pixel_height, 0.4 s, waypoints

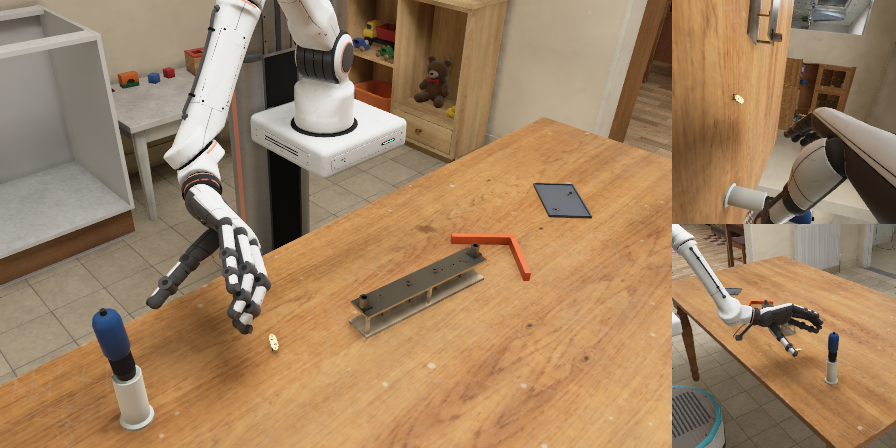R -194 598 679, -32 49 -81, 90 -12 -42, 136, tips 22 -16 175, 30 147 177, 6 149 178, -18 150 173, -40 147 146. Base. Camera 717, 1 55 84, 100 -1 0

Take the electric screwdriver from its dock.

R137322128480513547500t500500500i500502500r500500500l500500499 B500500500
